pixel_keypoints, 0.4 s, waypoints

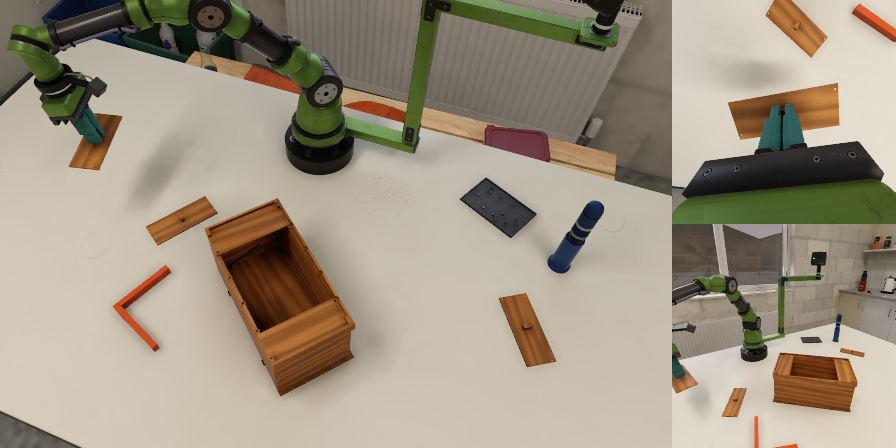R -492 -182 1115, 15 58 80, -9 82 -57, 7. Camera 1014, 1 -58 -82

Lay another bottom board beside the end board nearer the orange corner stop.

R287336437316405436310415440
